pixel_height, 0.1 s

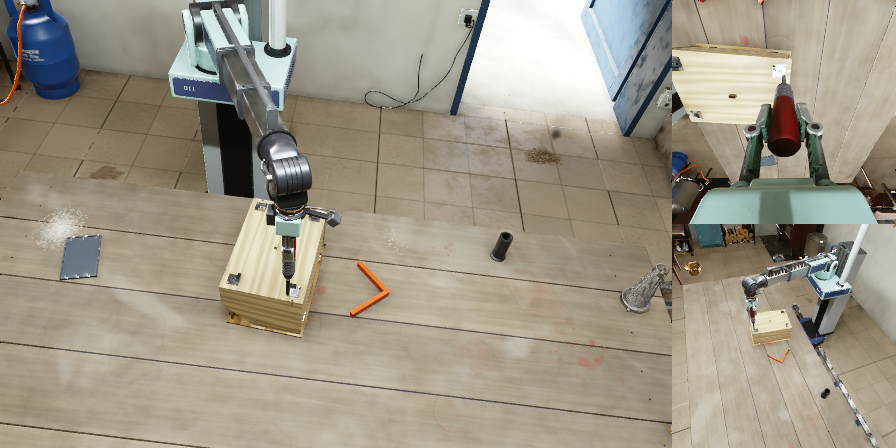R -22 1003 790, 1 100 0, -7 0 -100, 31. Base. Camera 1339, 6 75 65, 100 -8 0

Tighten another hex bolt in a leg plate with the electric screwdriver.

R289250332500500500490 B500500500
